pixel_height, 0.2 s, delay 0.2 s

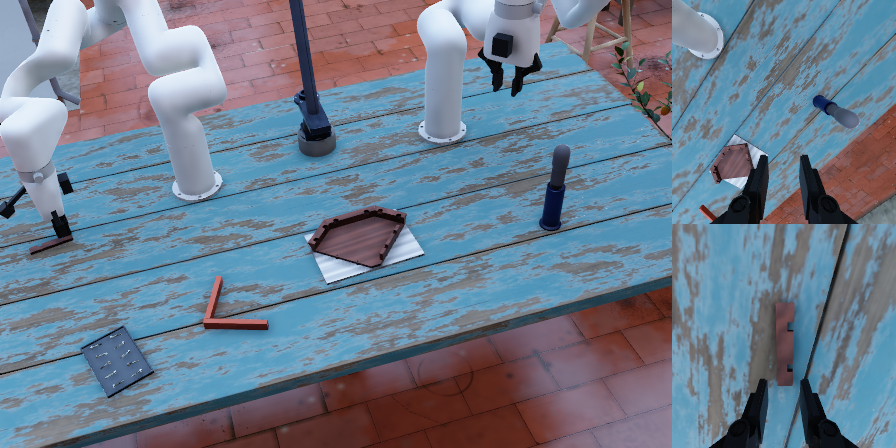R -721 1059 1238, 0 100 0, -45 0 89, 32. L 291 774 1269, 0 100 0, 83 0 -56, 31. Camera 1113, -5 67 74, 100 7 0

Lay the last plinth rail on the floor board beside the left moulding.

R061227038500500500500
